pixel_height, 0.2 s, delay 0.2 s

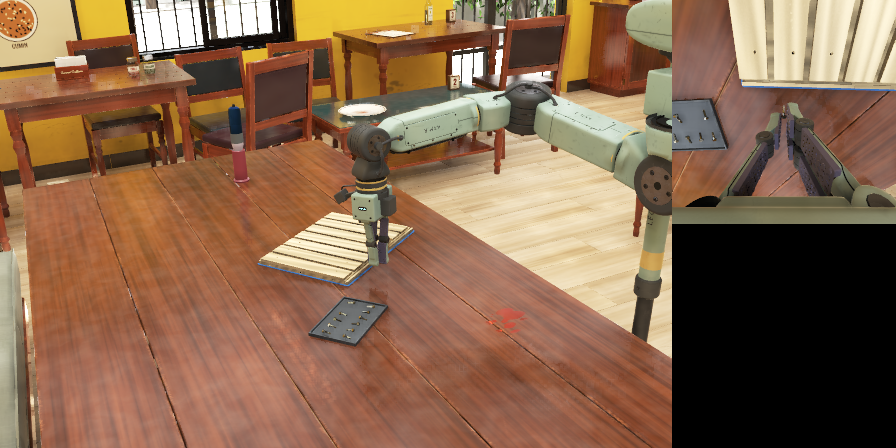R 52 640 1324, 3 100 -4, 51 2 86, 6. Base. Camera 690, -2 39 92, 100 5 0

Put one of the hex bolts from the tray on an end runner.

R390237052502501504494 B500500500
